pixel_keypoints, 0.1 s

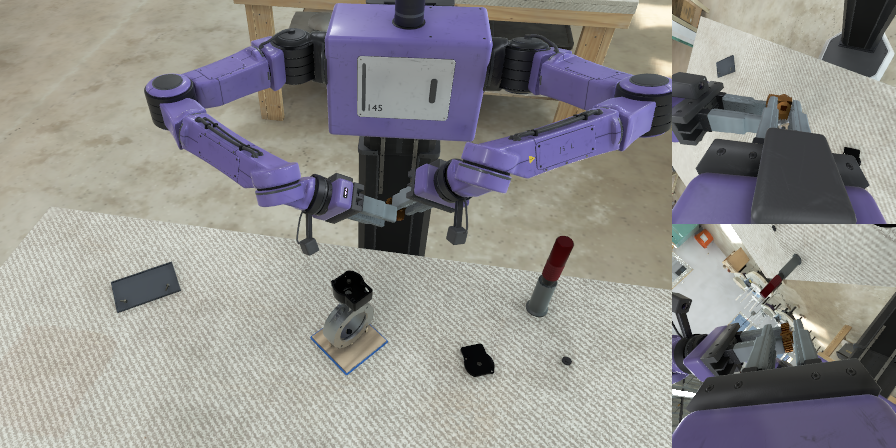R 86 -15 965, 87 24 43, -48 22 85, 28. L 125 -36 972, -47 23 85, 87 26 42, 19. Camera 1008, -3 -70 -72

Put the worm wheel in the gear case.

R460448475528470476514480477 L588449503559490498549488508
